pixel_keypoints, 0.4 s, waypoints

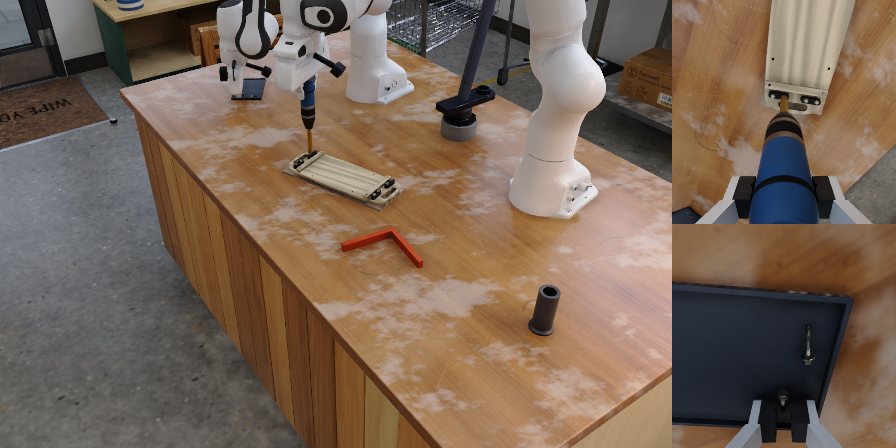R -309 -420 2053, 0 80 61, 6 60 -79, 9. L -74 -335 1609, 5 81 58, -46 54 -71, 36. Camera 917, -2 -80 -60

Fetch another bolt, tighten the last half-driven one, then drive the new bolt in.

R399249500403298502402306498 L466231501468303509472298493
